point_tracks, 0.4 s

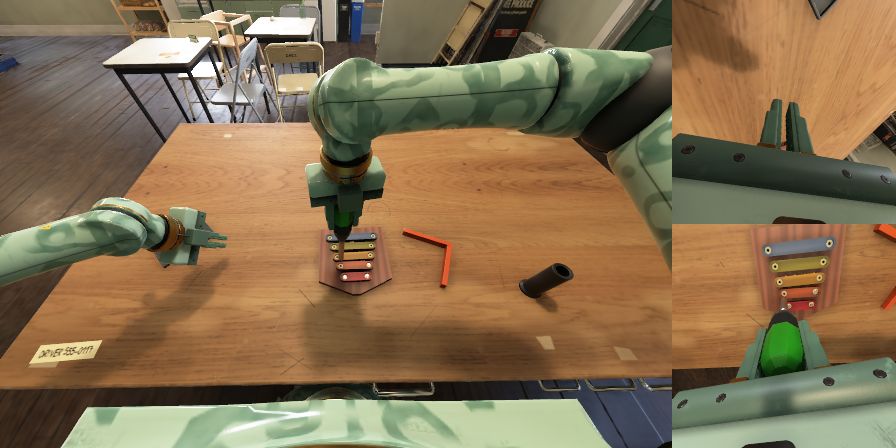R 13 -6 416, -1 60 80, 98 -15 12, 34. L -283 42 546, 28 18 94, 10 -98 15, 7. Base. Camera 542, 0 -60 -80
0: (344.2, 168.3, 0.320)
1: (327.4, 221.6, 0.413)
2: (355.9, 217.4, 0.420)
10: (171.2, 233.8, 0.433)
11: (220.0, 234.7, 0.548)
12: (218.0, 245.8, 0.544)
base: (0.000, 0.000, 0.000)

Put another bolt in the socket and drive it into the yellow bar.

0: (344.2, 167.8, 0.319)
1: (336.4, 220.0, 0.414)
2: (347.0, 218.4, 0.416)
10: (151.6, 216.8, 0.449)
11: (194.1, 231.0, 0.565)
12: (198.0, 239.4, 0.554)
